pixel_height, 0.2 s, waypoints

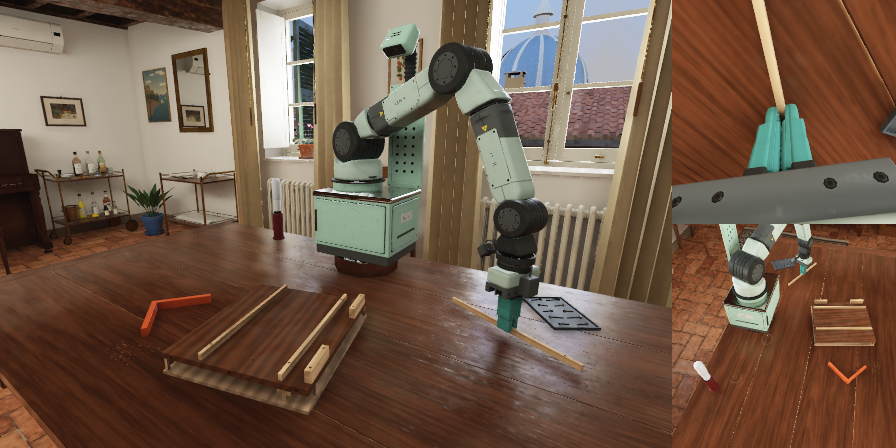R 348 383 671, 0 100 0, 89 0 46, 5. Camera 406, 0 24 97, 100 1 0

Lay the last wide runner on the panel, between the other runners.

R501314044500503500495
